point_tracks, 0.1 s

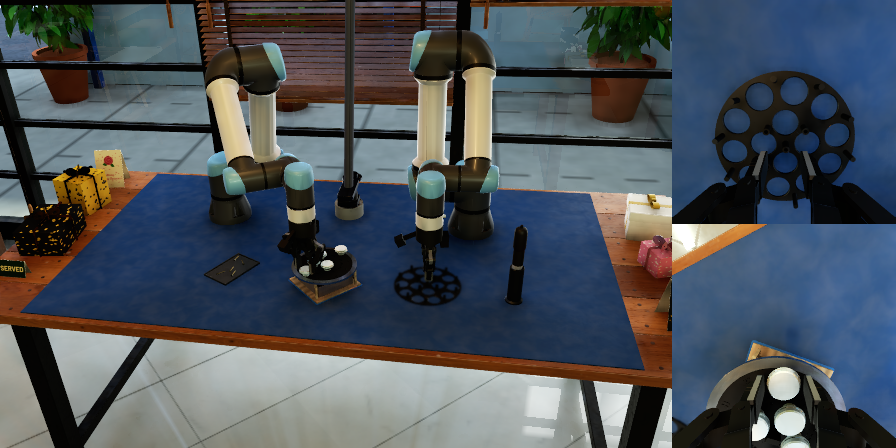R -87 111 1851, 4 87 49, -82 -25 52, 43. L 264 129 1882, 4 86 51, 2 -51 86, 36. Camera 1867, -4 -87 -49
0: (301.5, 225.5, 1.793)
1: (313.0, 265.8, 1.835)
2: (295.4, 259.4, 1.867)
10: (428.3, 232.4, 1.821)
11: (426.1, 262.8, 1.906)
12: (428.0, 273.7, 1.858)

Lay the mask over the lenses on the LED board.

0: (301.1, 219.4, 1.783)
1: (312.6, 260.1, 1.825)
2: (294.9, 253.7, 1.858)
10: (427.8, 236.3, 1.832)
11: (425.9, 266.8, 1.915)
12: (427.7, 277.6, 1.867)
